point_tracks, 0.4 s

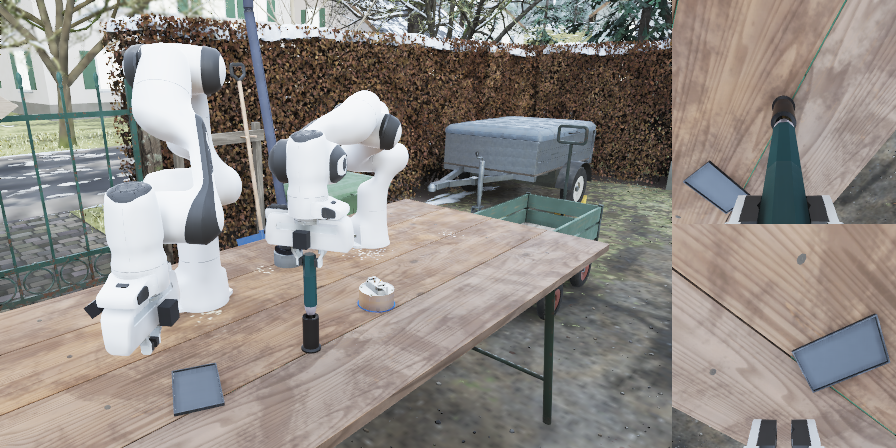R -331 213 859, 1 95 31, 11 -30 95, 9. L -60 83 1083, 1 96 29, 95 9 -31, 28. Camera 1387, 0 -95 -30
0: (141.1, 280.5, 0.822)
1: (145.8, 346.4, 0.845)
2: (153.7, 337.6, 0.873)
10: (307.2, 208.2, 1.048)
11: (318.3, 260.8, 1.075)
12: (298.7, 258.4, 1.090)

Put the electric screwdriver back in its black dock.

0: (141.1, 280.5, 0.822)
1: (145.8, 346.4, 0.845)
2: (153.7, 337.5, 0.873)
10: (306.8, 213.6, 1.052)
11: (312.2, 265.2, 1.084)
12: (303.9, 264.1, 1.090)
